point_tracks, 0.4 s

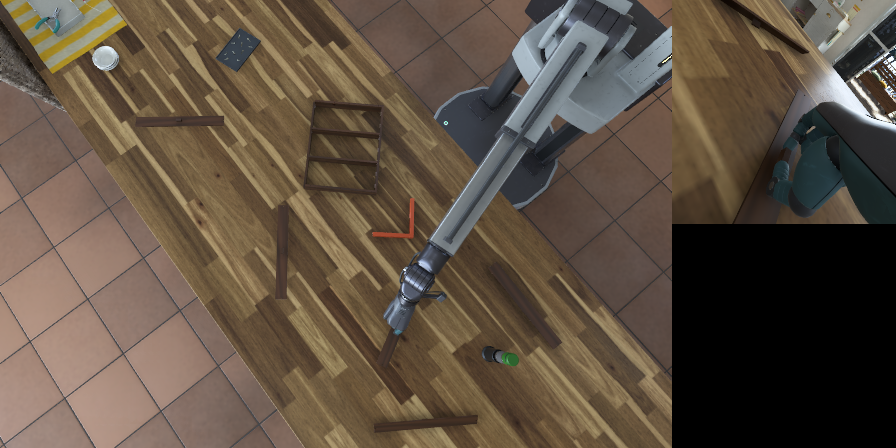R 202 299 1398, 1 22 98, -41 89 -19, 0, tips 18 33 104, 19 62 104, 7 32 71, -8 28 65, -17 31 57. Base. Camera 1434, -2 -21 -98
0: (403.9, 317.0, 1.281)
1: (399.9, 314.4, 1.400)
2: (397.5, 320.3, 1.397)
3: (0.018, 0.033, 0.104)
4: (0.019, 0.062, 0.104)
5: (0.007, 0.032, 0.071)
6: (-0.008, 0.028, 0.065)
7: (-0.017, 0.031, 0.057)
base: (0.000, 0.000, 0.000)

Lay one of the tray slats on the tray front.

0: (404.7, 317.2, 1.270)
1: (400.6, 314.5, 1.389)
2: (398.1, 320.5, 1.385)
3: (0.018, 0.037, 0.102)
4: (0.019, 0.058, 0.102)
5: (0.007, 0.033, 0.070)
6: (-0.008, 0.029, 0.063)
